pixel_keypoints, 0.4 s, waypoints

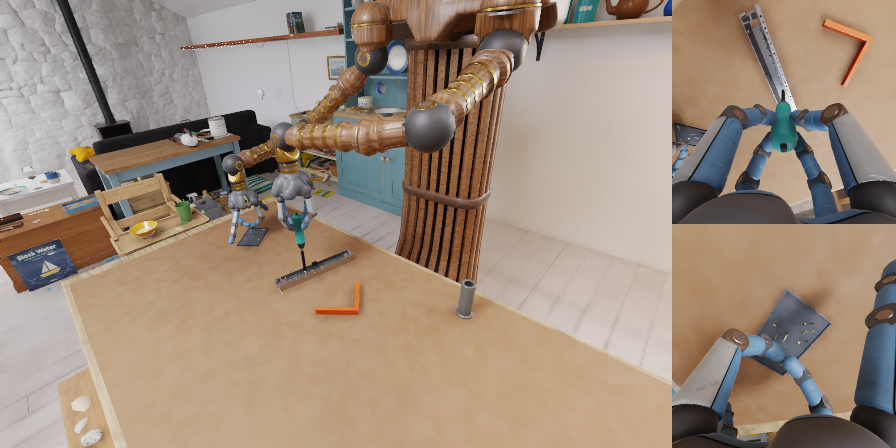R -370 12 1429, 13 87 47, -94 -4 33, 3, tips 0 -11 163, 145 0 159, 0 12 163, -146 0 158. L -124 -3 1071, 8 87 48, 83 22 -52, 29, tips 0 24 178, 25 -2 178, 0 -25 178, -24 -1 178. Base. Camera 737, -7 -87 -49

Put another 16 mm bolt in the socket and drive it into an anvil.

R408465500i502500499m500500500r500500500 L456448502466500505458497498t501477487i454496464m498541472r547497462 B500500500
